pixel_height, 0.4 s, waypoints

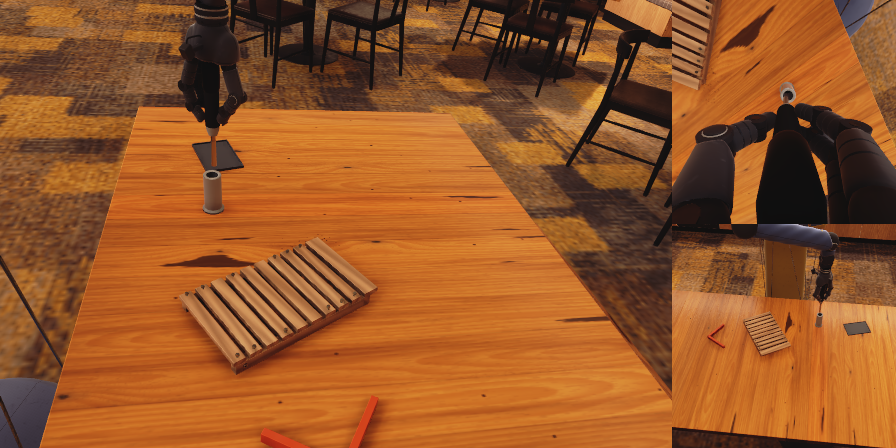R -196 472 999, -1 100 0, -87 0 49, 17, tips 0 -20 175, 15 22 178, -15 17 176. Base. Camera 708, 6 58 81, 100 -10 0

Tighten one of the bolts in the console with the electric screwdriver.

R213111237500500500485t500519492i500482494m500488495 B498501452
